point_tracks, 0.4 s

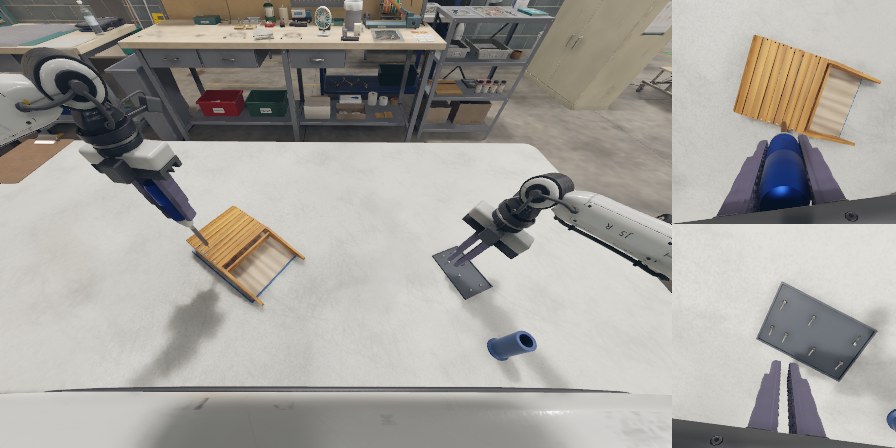R 327 96 609, -23 61 76, 63 69 -36, 9. L -343 -25 491, 1 62 79, 99 12 -10, 37. Base. Head 0 52. Camera 610, 0 -62 -79
0: (488.4, 233.0, 0.518)
1: (450.8, 254.3, 0.614)
2: (459.7, 262.3, 0.604)
10: (140.6, 167.0, 0.396)
11: (190.3, 213.1, 0.488)
12: (166.7, 210.1, 0.494)
base: (0.000, 0.000, 0.000)
head: (0.001, 0.907)

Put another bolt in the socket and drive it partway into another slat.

0: (489.5, 232.6, 0.539)
1: (461.2, 253.5, 0.641)
2: (468.1, 262.4, 0.623)
10: (116.8, 164.8, 0.411)
11: (162.4, 208.2, 0.506)
12: (153.6, 208.1, 0.506)
head: (0.003, 0.909)
